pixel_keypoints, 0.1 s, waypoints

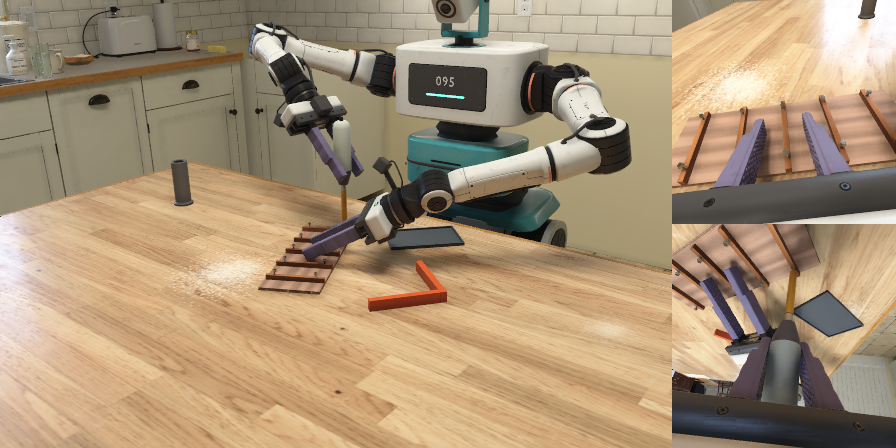R 25 -105 1327, 50 83 -25, 74 -26 62, 36. L -42 44 1281, -84 40 36, 22 -35 91, 48. Base. Camera 1275, -3 -94 -35

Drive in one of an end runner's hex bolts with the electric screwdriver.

R482352501508425509516422493 L531502503484532504475552504 B500500500
